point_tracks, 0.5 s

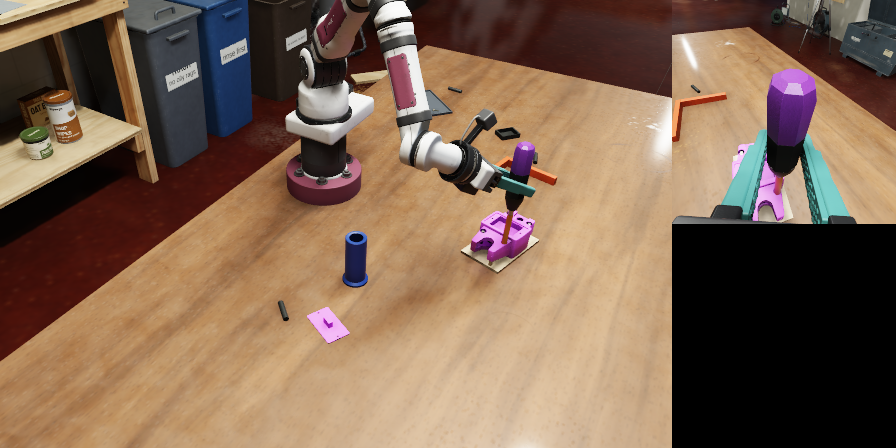R 326 -70 1067, 80 19 56, 38 57 -73, 32. Camera 1528, 0 -79 -61
0: (473.5, 167.3, 0.999)
1: (510.5, 176.1, 1.086)
2: (528.2, 191.5, 1.047)

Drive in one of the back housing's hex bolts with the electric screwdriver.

0: (472.5, 166.9, 1.000)
1: (515.0, 180.4, 1.075)
2: (521.9, 186.3, 1.060)
